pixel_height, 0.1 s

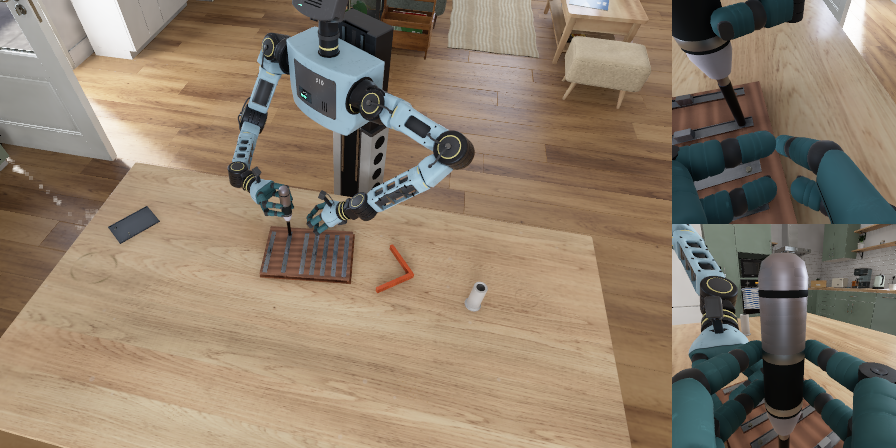R -165 998 897, 75 -2 -66, -66 -1 -75, 26, tips 19 -21 130, 19 21 131, -19 21 131, -19 -21 131. L -91 1087 923, -76 58 30, 36 0 93, 0, tips 1 0 132, 19 -13 105, -19 -13 106, -19 13 106. Base. Camera 1166, 0 77 64, 100 1 0

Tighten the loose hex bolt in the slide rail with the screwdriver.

R284206165500500500485t499521492i499469485m500467483r500534483 L309217079t500500500i500500500m500500500r500500500 B500500500
